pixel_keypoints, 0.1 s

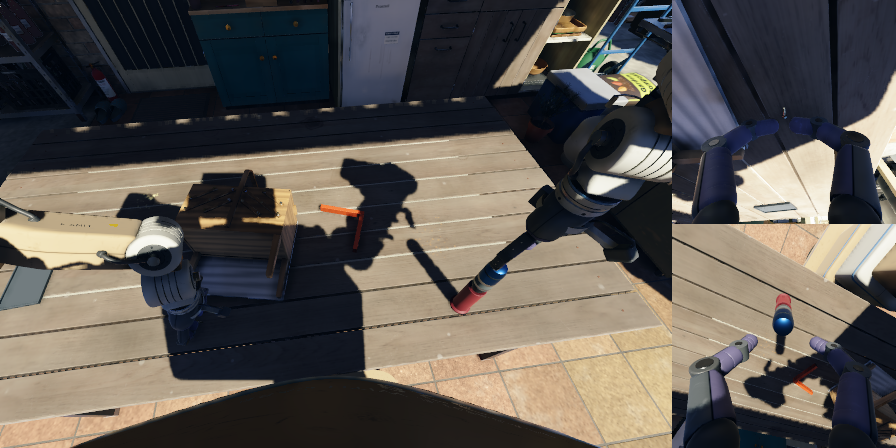R 304 50 477, -2 55 83, -87 41 -29, 61, tips 0 -39 146, 0 39 147. L -320 222 650, -21 54 82, -12 82 -57, 10, tips 0 14 130, 0 -13 130. Base. Head 0 55. Camera 681, 0 -57 -82

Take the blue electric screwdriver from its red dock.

R724481500691528498660557501t500500500i500500500 L350618501358653497365629503t500500500i500500500 B500500500
